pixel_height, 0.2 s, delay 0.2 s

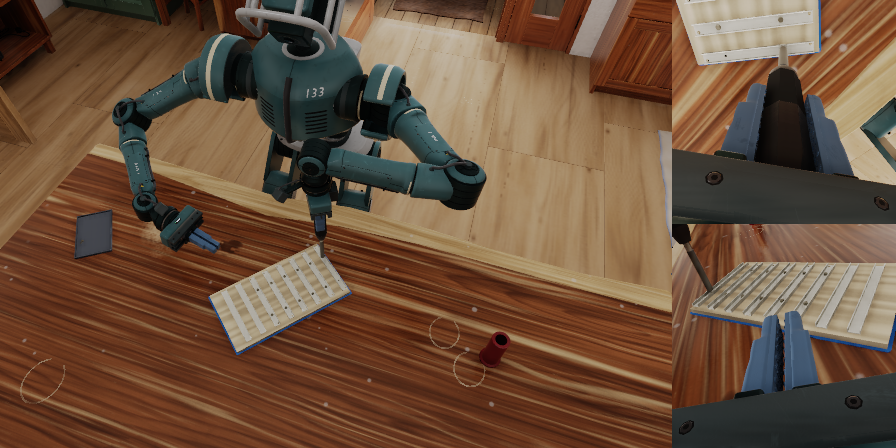R -315 989 684, 86 18 -47, -48 0 -88, 4. L -47 898 696, 1 100 0, -20 0 98, 28. Base. Camera 1072, -1 80 61, 100 1 0

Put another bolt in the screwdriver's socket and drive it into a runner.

R212245083500500500503 L318218176499500501472 B500500500
